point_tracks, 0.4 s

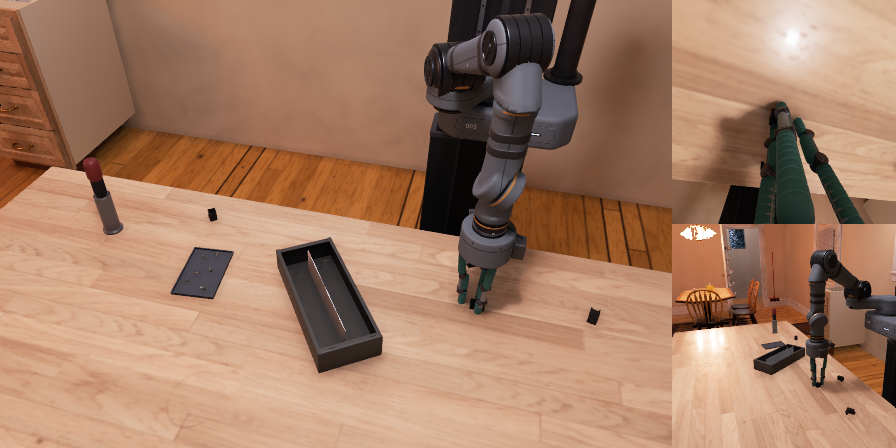R 287 158 1159, 1 77 64, -71 46 -54, 31. Base. Camera 886, -1 -77 -64
0: (481.6, 257.0, 1.082)
1: (479.3, 292.4, 1.172)
2: (465.4, 305.4, 1.145)
base: (0.000, 0.000, 0.000)

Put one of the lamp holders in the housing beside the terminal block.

0: (481.8, 255.3, 1.079)
1: (479.5, 290.9, 1.170)
2: (465.4, 303.9, 1.142)
